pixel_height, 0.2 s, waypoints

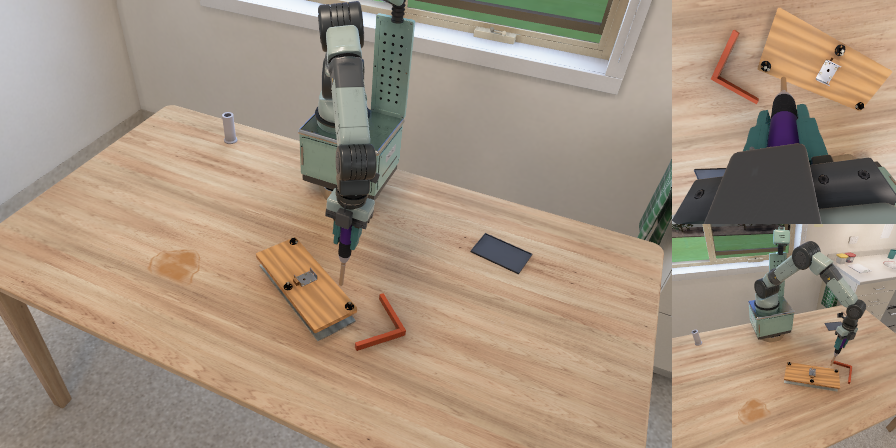R 34 906 977, -6 100 4, -92 -7 38, 30. Camera 1160, 1 66 75, 100 -1 0

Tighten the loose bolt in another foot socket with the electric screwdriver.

R350247246496496495470
